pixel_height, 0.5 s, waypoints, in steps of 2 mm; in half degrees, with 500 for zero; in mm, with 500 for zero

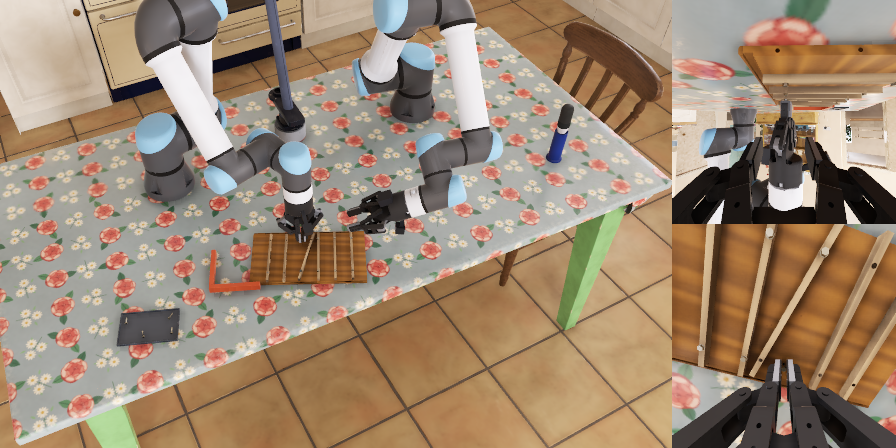R -114 1350 1216, 0 100 -2, -95 0 -30, 5. L 34 1298 1221, -93 37 0, 0 -1 -100, 48. Camera 2151, -1 73 68, 100 1 0

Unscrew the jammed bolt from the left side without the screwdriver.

R300233398501500500496 L354218426500500500500
